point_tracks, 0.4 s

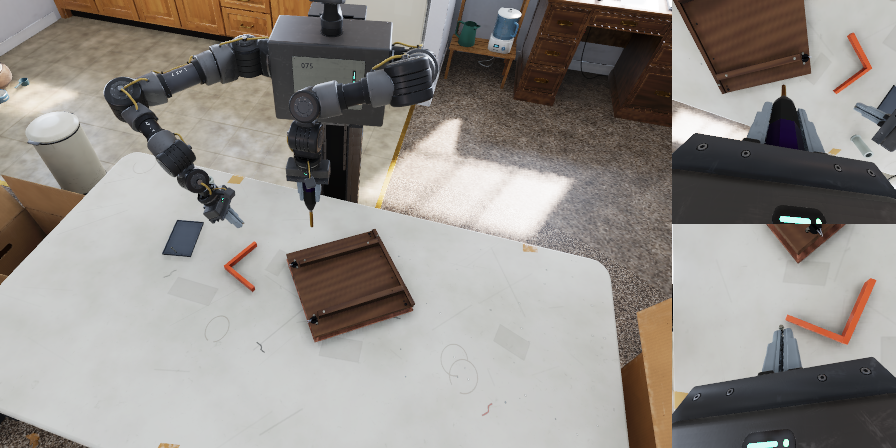R -310 -3 1387, 48 60 63, -11 76 -64, 2. L -73 -78 1218, 0 64 76, -99 -9 7, 33. Base. Camera 1166, 1 -65 -76
0: (212.5, 197.8, 1.311)
1: (238.4, 219.3, 1.394)
2: (236.6, 224.6, 1.380)
10: (306.9, 162.9, 1.126)
11: (299.5, 194.3, 1.219)
12: (318.3, 195.9, 1.216)
base: (0.000, 0.000, 0.000)

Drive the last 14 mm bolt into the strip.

0: (233.5, 206.3, 1.312)
1: (266.8, 223.0, 1.374)
2: (265.2, 228.8, 1.359)
10: (299.5, 163.9, 1.127)
11: (298.3, 195.8, 1.219)
12: (305.4, 196.5, 1.218)
